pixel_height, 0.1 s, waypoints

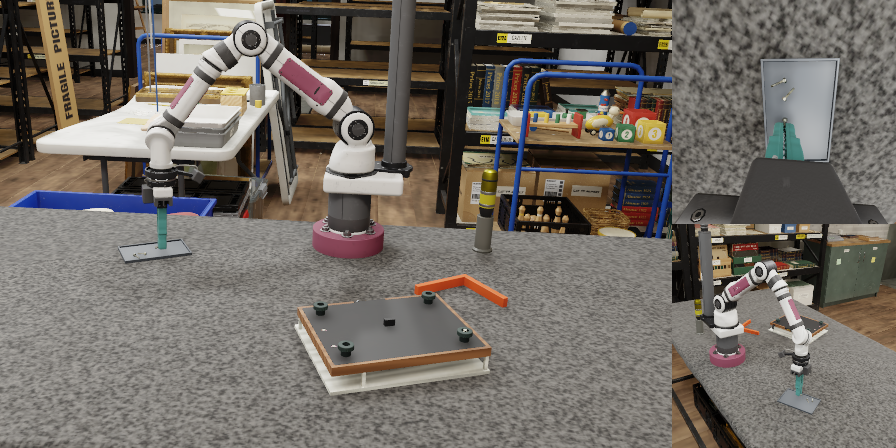R -371 580 1501, -3 100 -1, -33 0 94, 2. Camera 608, 1 33 94, 100 -4 0

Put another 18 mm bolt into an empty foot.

R161243026500494500498
